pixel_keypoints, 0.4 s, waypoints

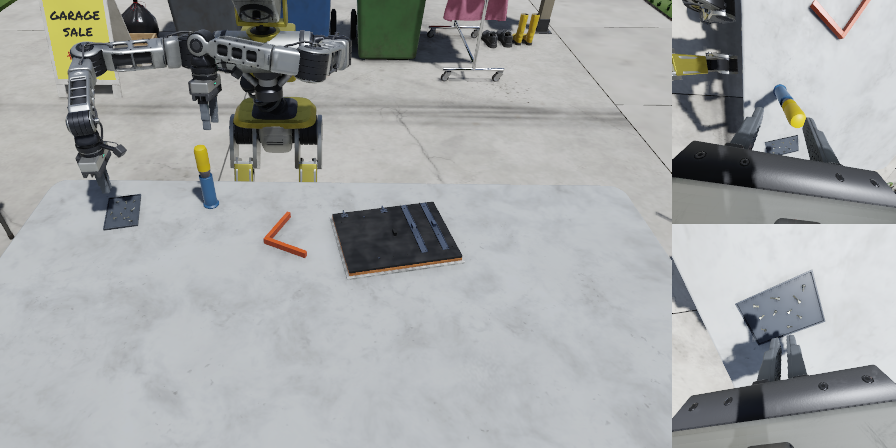R -659 -106 1447, 0 74 67, 7 67 -74, 10. L -348 -284 1405, -1 87 49, -11 49 -87, 56. Base. Camera 978, 0 -75 -66

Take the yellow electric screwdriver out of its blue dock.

R256400506269446507268458503 L367282503358352504382345492
